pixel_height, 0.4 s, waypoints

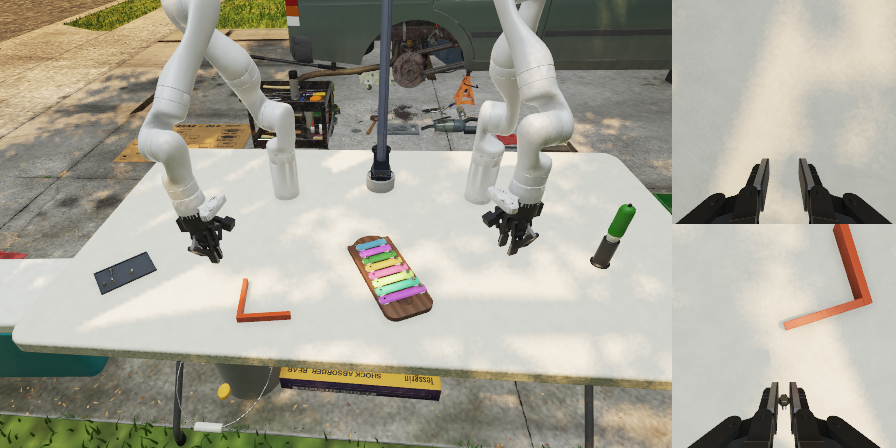R -340 694 760, 15 99 -3, -26 1 -97, 11. L 415 679 755, -1 100 0, -33 0 95, 30. Camera 790, -2 62 78, 100 3 0

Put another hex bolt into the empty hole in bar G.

R275250096494474450496 L508242111
